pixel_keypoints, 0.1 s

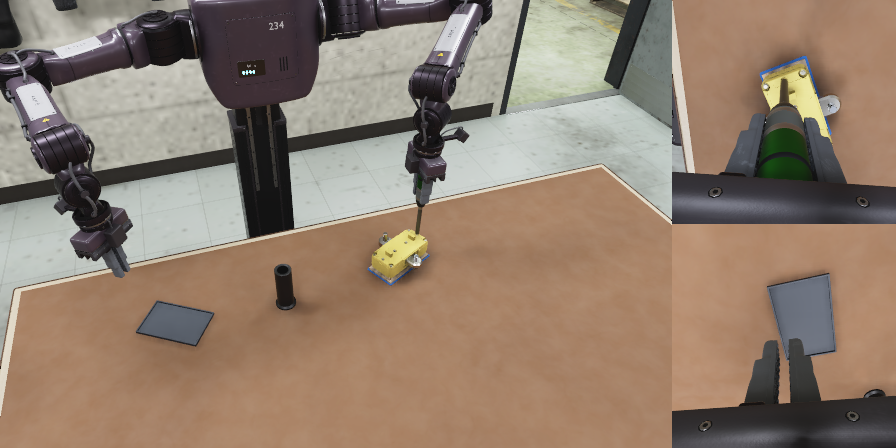R -444 93 1118, 14 79 60, 38 -61 70, 8. L 203 -71 1295, -1 76 65, 31 62 -72, 29. Base. Camera 1736, -1 -76 -65

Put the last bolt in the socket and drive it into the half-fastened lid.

R262497500280574498291558502 L590393502585460510581452494 B500500500
